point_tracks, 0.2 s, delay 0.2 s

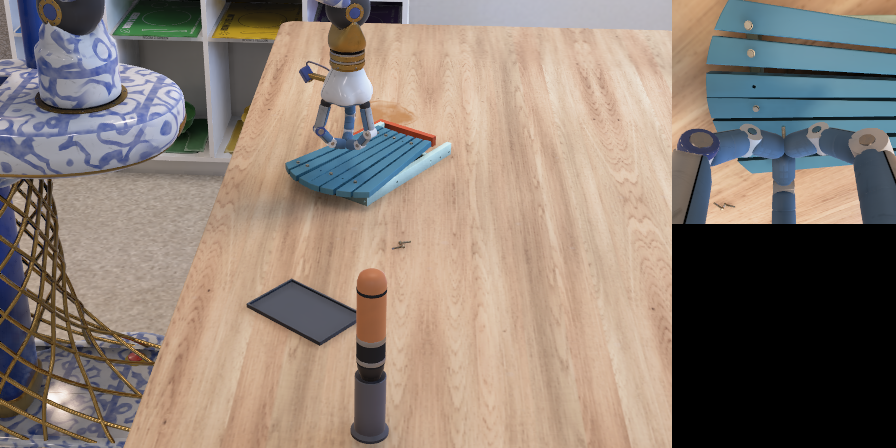R 18 -134 1955, -1 89 46, 93 -17 33, 0, tips 0 -8 132, 8 4 132, -7 4 132. Base. Camera 903, 0 -88 -48
0: (346.1, 81.4, 1.899)
1: (340.0, 147.2, 1.951)
2: (350.7, 145.5, 1.958)
3: (0.000, -0.008, 0.132)
4: (0.008, 0.004, 0.132)
5: (-0.007, 0.004, 0.132)
base: (0.000, 0.000, 0.000)

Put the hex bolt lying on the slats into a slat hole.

0: (360.8, 79.2, 1.904)
1: (352.2, 144.5, 1.957)
2: (363.6, 145.4, 1.955)
3: (0.000, -0.004, 0.129)
4: (0.003, 0.000, 0.129)
5: (-0.003, 0.001, 0.129)
